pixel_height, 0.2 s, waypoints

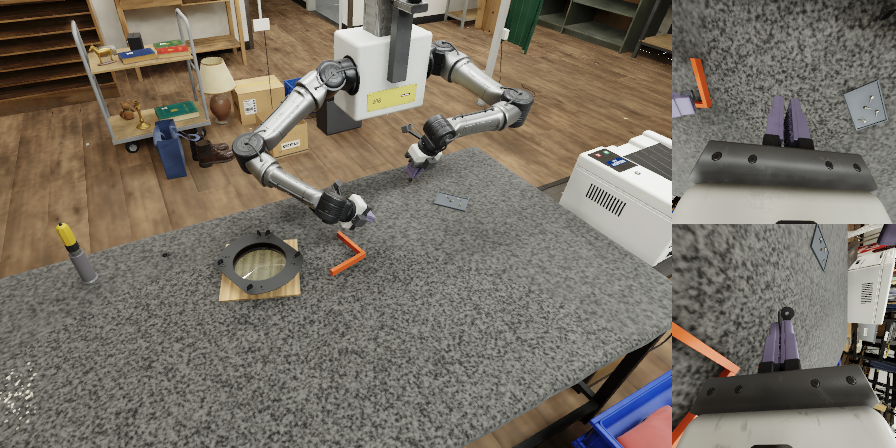R 104 826 1015, 66 57 48, 58 -80 14, 0. L 250 755 1155, -31 93 20, 86 19 47, 6. Base. Camera 942, 0 65 76, 100 0 0

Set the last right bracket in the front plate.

R355223116488494511499 L412170187500500500502 B501500500
